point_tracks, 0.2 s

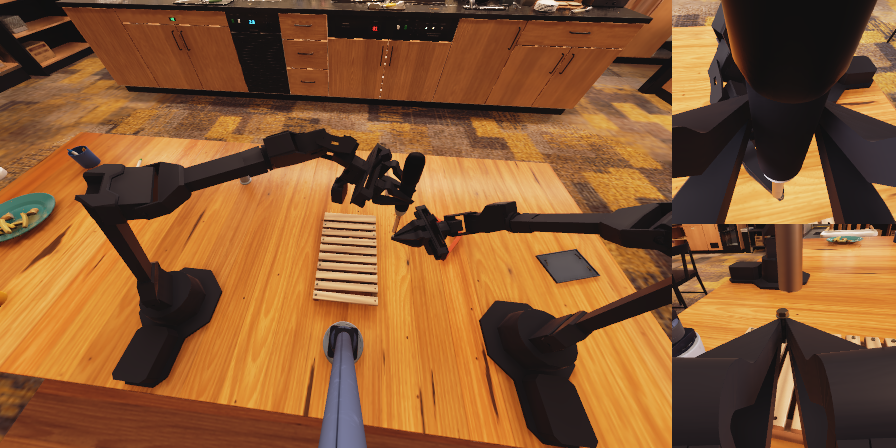R 155 36 580, -98 20 1, -16 -80 58, 2. L 146 -58 455, 87 47 15, -31 77 -56, 29. Camera 659, 0 -59 -81
0: (440.4, 227.6, 0.579)
1: (396.1, 240.6, 0.573)
2: (393.4, 233.5, 0.586)
10: (356.2, 164.7, 0.436)
11: (405.2, 203.3, 0.441)
12: (408.5, 186.3, 0.468)

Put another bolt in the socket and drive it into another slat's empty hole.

0: (440.4, 227.6, 0.578)
1: (396.0, 240.3, 0.574)
2: (393.5, 233.8, 0.585)
10: (356.2, 164.5, 0.436)
11: (405.3, 202.4, 0.442)
12: (408.3, 187.0, 0.467)
